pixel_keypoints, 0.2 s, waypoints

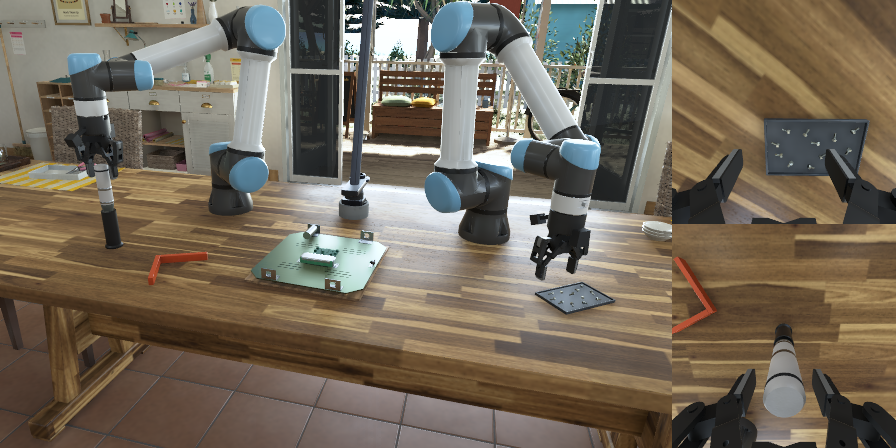R -627 -143 1329, -1 93 37, -96 -11 24, 62. L 505 108 1137, -2 93 37, 92 -12 36, 85. Camera 1338, 1 -93 -37

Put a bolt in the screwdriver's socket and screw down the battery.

R260353500280421500254417500 L745501490755569488716579492
